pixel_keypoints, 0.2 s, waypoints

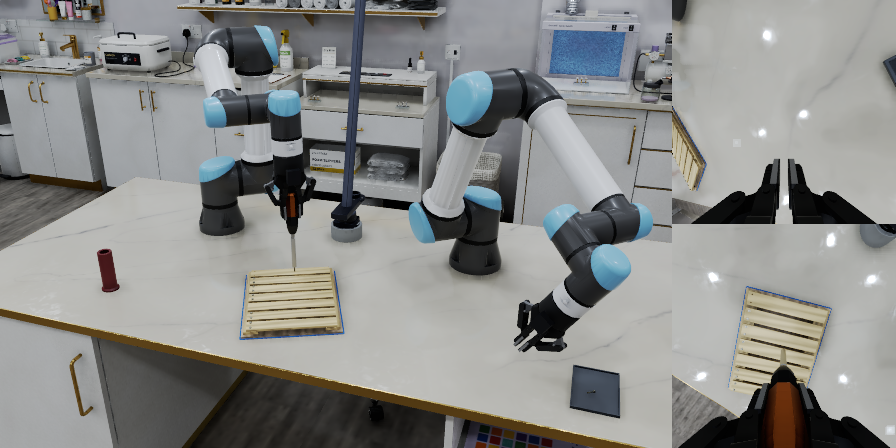R -113 -37 1673, 4 92 39, 95 -15 27, 30. L 408 253 1420, -38 63 67, 57 74 -37, 8. Camera 905, -2 -91 -41

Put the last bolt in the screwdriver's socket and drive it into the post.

R437409517433476518447473516 L734627489714692480703675488
